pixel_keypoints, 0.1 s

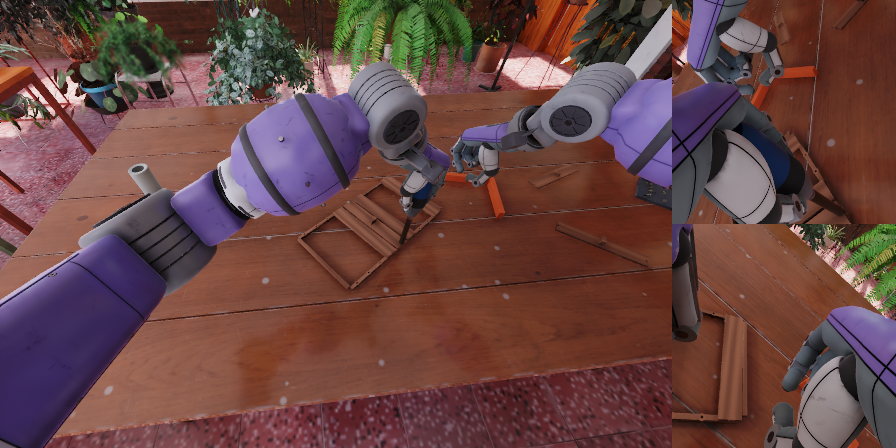R 257 -93 530, 0 64 77, -29 -73 61, 5, tips 17 33 107, 18 61 108, 7 44 74, -10 40 66. L 142 -41 474, -3 63 77, -81 44 -39, 28, tips 15 -27 123, 20 -69 125, 4 -69 124, -12 -67 122. Base. Head -5 50. Camera 480, 0 -64 -77

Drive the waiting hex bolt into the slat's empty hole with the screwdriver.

R653345501629434504624424497t500500500i500500500m500500500r500500499 L598383511571474515583463502t503473490i500516496m501507497r500500500 B500500500 E499500
